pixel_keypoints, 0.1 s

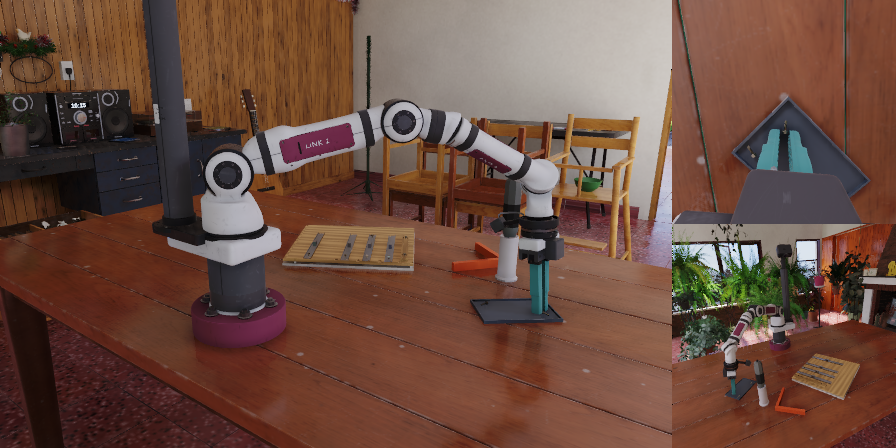R 388 155 1032, 8 98 20, -75 19 -64, 10. Camera 457, -1 -96 -28

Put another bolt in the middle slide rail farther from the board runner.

R701531500705618500697625500
